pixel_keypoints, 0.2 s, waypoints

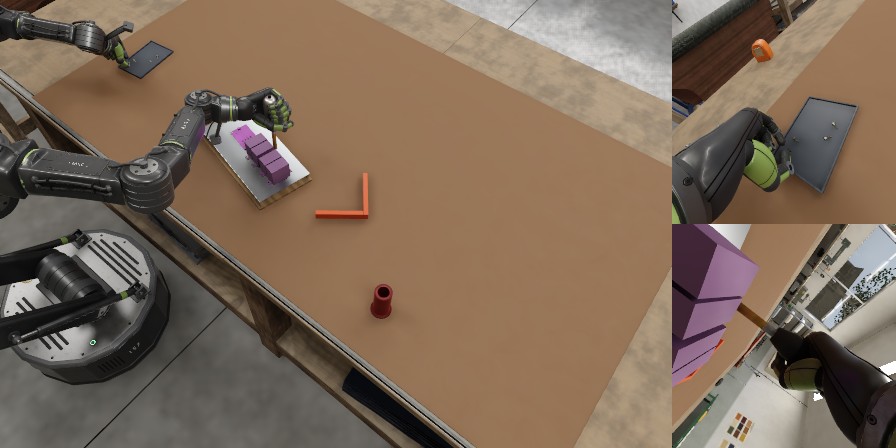R -104 -240 1267, 86 47 -20, 49 -66 57, 0, tips 36 65 102, 20 36 70, 6 35 70, -9 31 65, -22 30 62. L -643 -499 1619, 18 44 88, 35 81 -48, 0, tips 17 -36 107, 18 -58 108, 7 -43 74, -10 -40 66, -21 -38 59. Base. Camera 1863, 0 -54 -84

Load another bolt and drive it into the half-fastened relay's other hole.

R415318499454354500459347500t498504497i501507485m500509489r499510487l501510487 L270214500293261500292254500t500500500i501500500m500500500r500500500l500499499 B500500500
